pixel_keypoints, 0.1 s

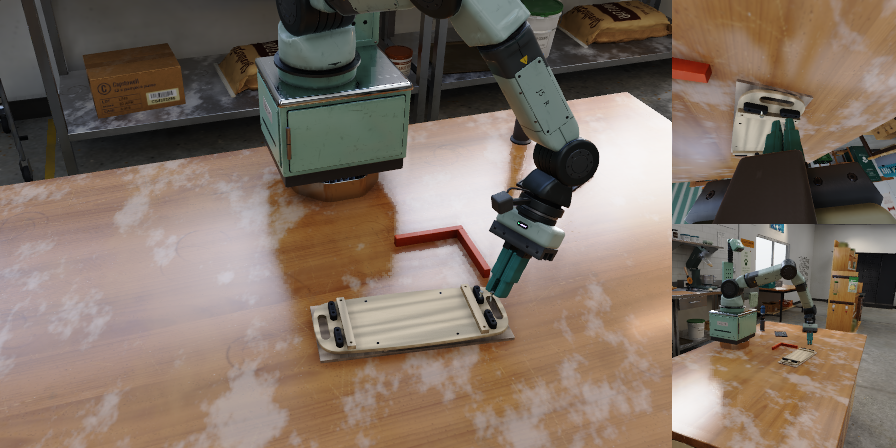R 256 99 1073, -38 89 25, 64 45 -62, 6. Camera 1541, 0 -81 -59

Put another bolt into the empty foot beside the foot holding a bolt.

R694501501654597499665607501
